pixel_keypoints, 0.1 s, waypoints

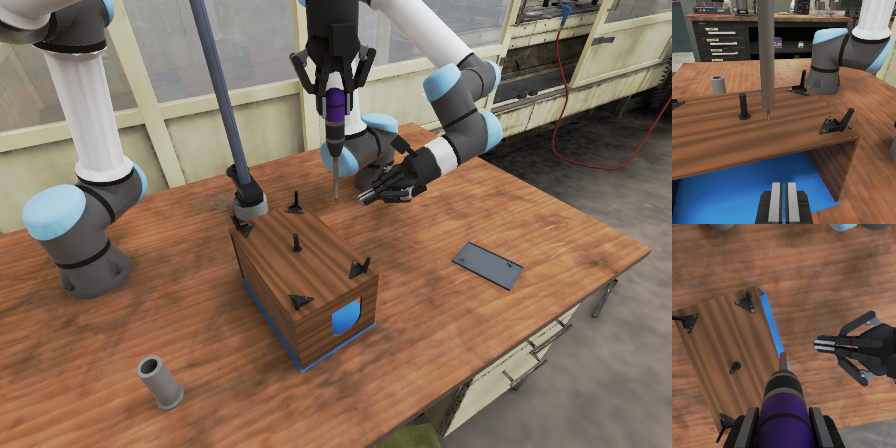R -2 -205 566, 2 77 64, 95 -22 23, 34. L 74 -60 734, -87 49 7, -29 -63 72, 2. Camera 1394, -2 -77 -64

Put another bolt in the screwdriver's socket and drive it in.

R501190423488326435515321432 L597413501547454509554465506
